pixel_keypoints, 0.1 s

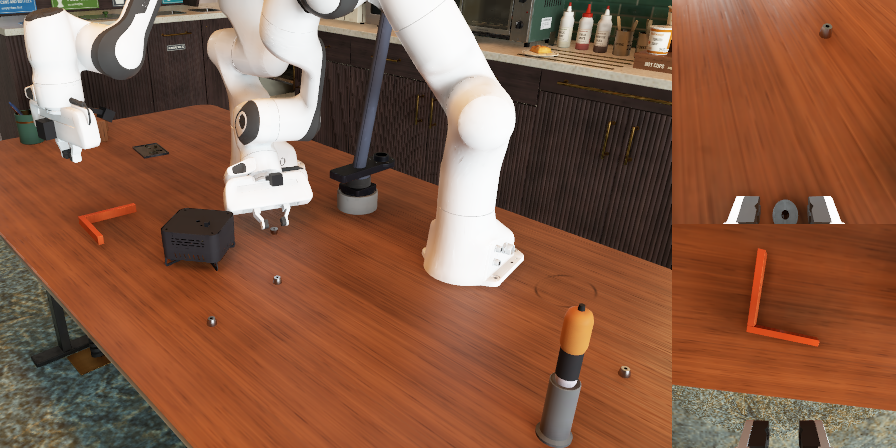R -555 -146 1262, -1 90 43, 77 28 -57, 20. L -139 -5 1354, 25 94 -24, -92 15 -35, 32. Camera 1368, 1 -90 -43

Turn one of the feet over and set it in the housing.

R226310500 L426424501427500501449494501
